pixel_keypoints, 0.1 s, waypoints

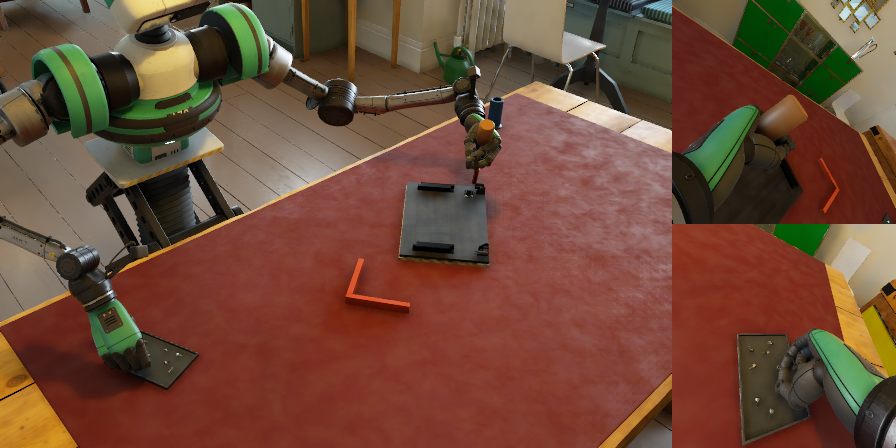R -355 256 1284, 19 73 66, 49 51 -70, 0, tips 18 38 106, 19 51 107, 7 44 70, -10 40 63, -22 40 57. L 300 -138 1539, -53 72 -44, -85 -43 31, 0, tips 14 -46 121, 23 -44 124, 5 -46 123, -9 -34 67, -21 -35 66. Base. Camera 1720, 0 -82 -58

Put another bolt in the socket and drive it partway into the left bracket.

R283640498307696498310706498t500501500i500499499m500500500r500500500l500500500 L655352500629402500637408500t502480490i494515491m500511493r500497495l500496492 B500500500
